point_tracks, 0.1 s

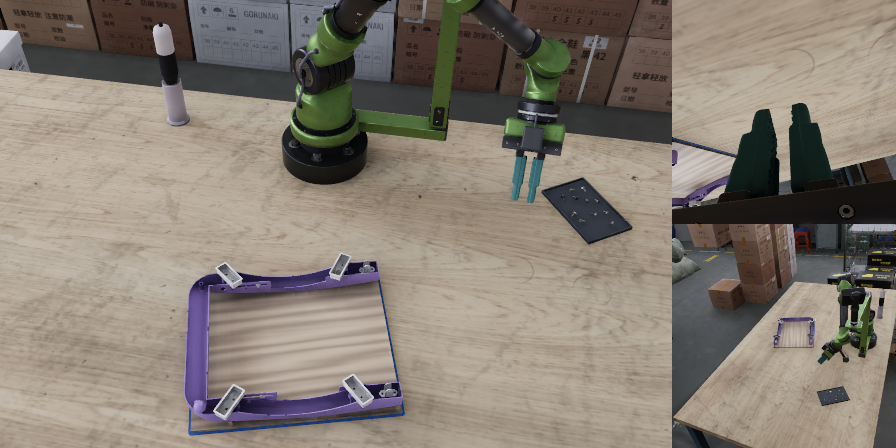R 316 -51 1240, -11 97 22, 95 17 -27, 14. Camera 961, 0 -70 -71
0: (535.3, 121.5, 1.214)
1: (512.5, 191.1, 1.245)
2: (533.2, 194.4, 1.236)

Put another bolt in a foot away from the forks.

0: (548.7, 112.7, 1.230)
1: (534.4, 183.4, 1.261)
2: (554.9, 183.4, 1.258)
